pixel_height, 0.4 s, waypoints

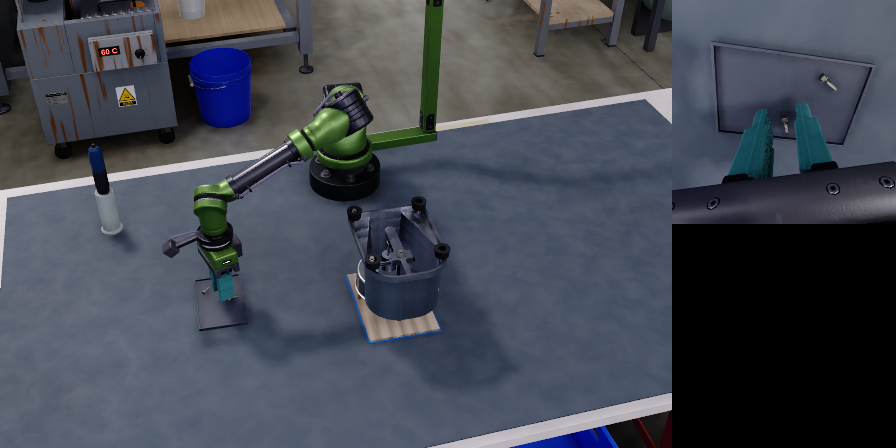R -246 1170 1273, 0 100 0, -49 0 87, 24. Camera 1209, -1 62 78, 100 2 0

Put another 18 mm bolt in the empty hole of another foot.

R222290035500501500492
